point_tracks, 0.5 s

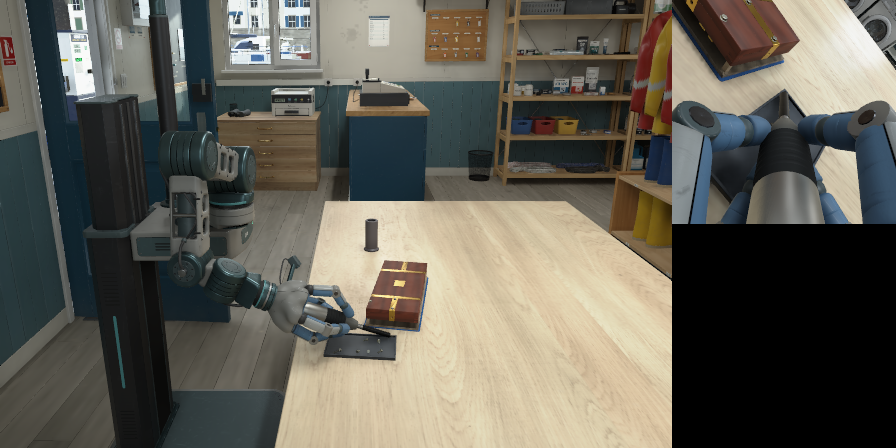R 11 211 1220, 89 37 25, 13 31 -94, 25, tips 0 -27 155, 28 0 156, 0 17 156, -16 0 156. Base. Camera 1374, -1 -95 -30
0: (288.2, 303.6, 1.190)
1: (338.7, 318.0, 1.241)
2: (341.7, 327.9, 1.199)
3: (0.000, -0.027, 0.155)
4: (0.028, 0.000, 0.156)
5: (0.000, 0.017, 0.156)
6: (-0.016, 0.000, 0.156)
base: (0.000, 0.000, 0.000)

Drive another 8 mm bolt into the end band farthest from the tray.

0: (276.8, 301.5, 1.182)
1: (328.4, 317.7, 1.226)
2: (330.2, 324.3, 1.198)
3: (0.001, 0.001, 0.140)
4: (-0.014, -0.011, 0.128)
5: (0.006, -0.013, 0.136)
6: (0.013, -0.011, 0.136)
base: (0.000, 0.000, -0.001)
